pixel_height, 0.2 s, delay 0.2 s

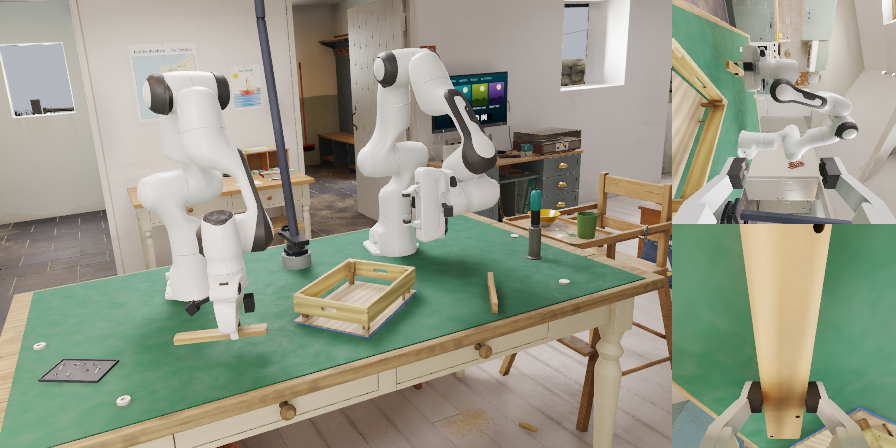R -278 587 1224, 3 100 1, -6 -1 100, 34. L 167 370 1441, -92 0 -40, 0 -100 0, 63. Camera 650, -2 27 96, 100 6 0

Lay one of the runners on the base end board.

R260299118506455462466 L379211281500500500493
